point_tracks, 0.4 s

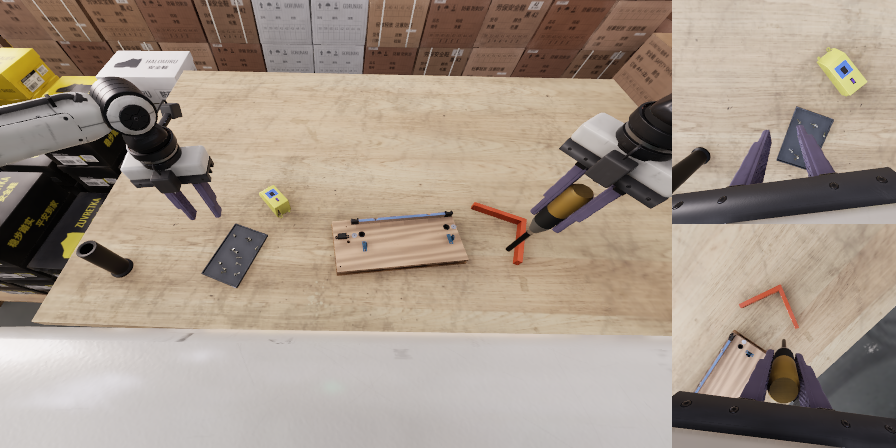R 385 -15 471, 0 52 86, 54 72 -44, 34. L -292 -27 585, 0 52 85, 99 -10 6, 44. Base. Camera 593, 0 -52 -86
0: (609.9, 168.2, 0.368)
1: (536.8, 204.4, 0.483)
2: (564.1, 225.9, 0.459)
10: (175.4, 173.9, 0.482)
11: (217.9, 209.3, 0.587)
12: (188.5, 212.0, 0.583)
base: (0.000, 0.000, 0.000)

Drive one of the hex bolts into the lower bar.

0: (610.6, 167.8, 0.368)
1: (539.6, 206.0, 0.480)
2: (561.9, 223.5, 0.461)
10: (180.2, 176.6, 0.485)
11: (219.7, 205.3, 0.599)
12: (192.2, 219.1, 0.579)
